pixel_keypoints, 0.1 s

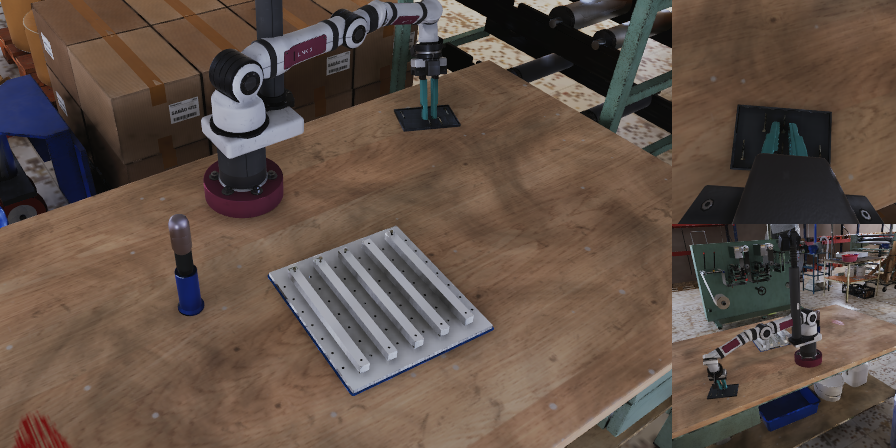R 234 -275 1780, 5 95 30, -98 10 -16, 12. Camera 968, 3 -76 -65

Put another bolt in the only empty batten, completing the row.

R591264501598336501585338501
